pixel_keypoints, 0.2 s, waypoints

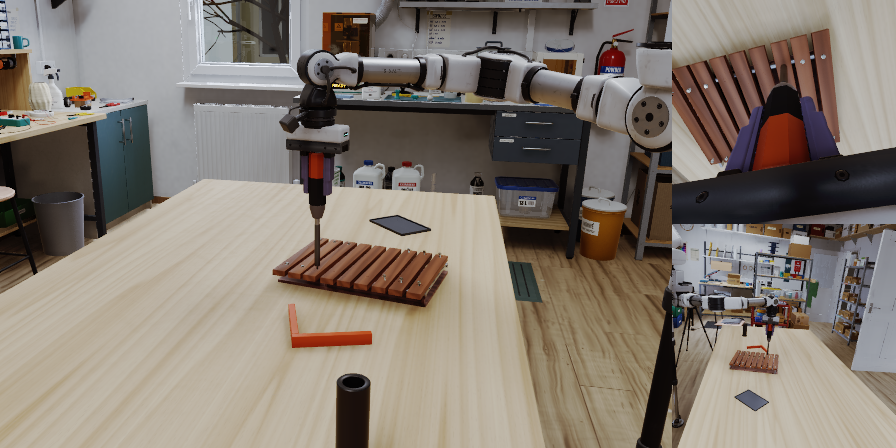R -35 -70 1214, -1 96 29, -92 -12 36, 31. Base. Camera 494, 1 -96 -29

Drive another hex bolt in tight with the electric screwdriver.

R482350499487444503477443494 B500500500
